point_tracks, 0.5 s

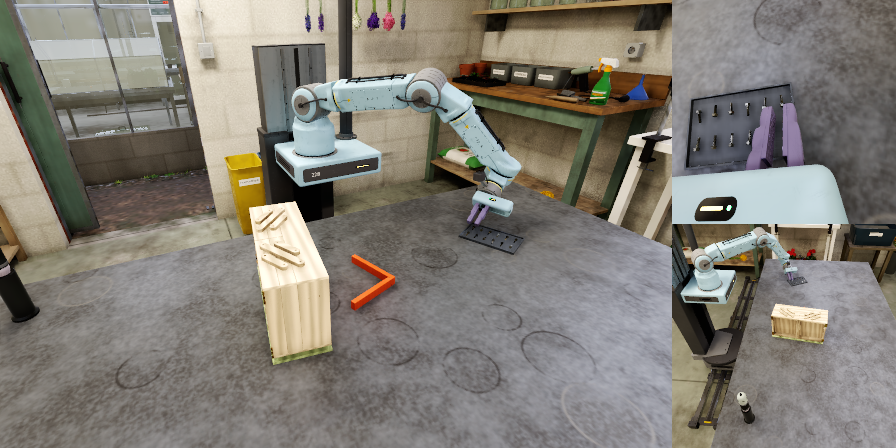R 389 -12 1017, -56 78 -26, -76 -36 53, 10. Base. Camera 521, -2 -88 -48
0: (490.4, 186.8, 1.049)
1: (476.7, 220.7, 1.009)
2: (466.5, 216.9, 1.025)
base: (0.000, 0.000, 0.000)

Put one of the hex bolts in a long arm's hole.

0: (486.3, 194.1, 1.047)
1: (473.2, 228.7, 1.007)
2: (462.9, 224.5, 1.021)
